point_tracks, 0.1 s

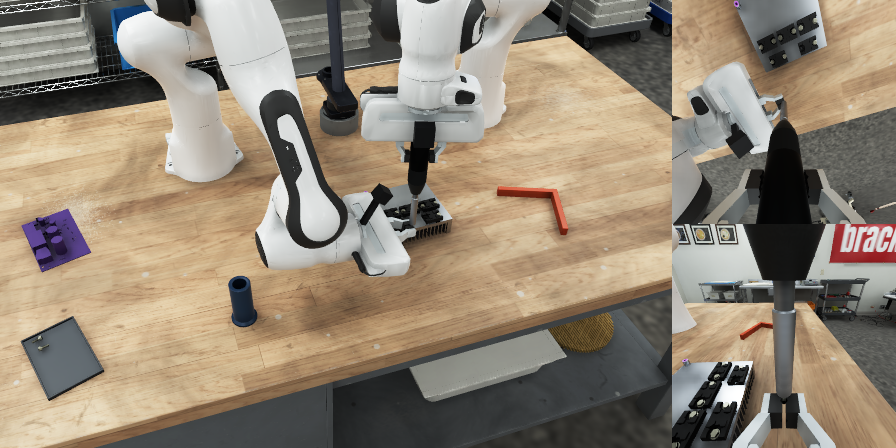R 134 9 1184, 95 -13 29, 31 65 -70, 3. L 143 -118 1070, 1 79 61, 100 2 -3, 34. Camera 917, 0 -74 -68
0: (346.3, 236.3, 1.148)
1: (403.5, 223.7, 1.192)
2: (408.1, 231.5, 1.176)
10: (424.2, 89.5, 0.997)
11: (434.2, 154.2, 1.069)
12: (402.8, 153.8, 1.071)

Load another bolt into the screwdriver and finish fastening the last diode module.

0: (346.3, 236.2, 1.148)
1: (402.2, 221.5, 1.196)
2: (409.5, 233.8, 1.171)
10: (424.4, 90.0, 0.997)
11: (424.1, 154.6, 1.070)
12: (412.4, 154.3, 1.071)
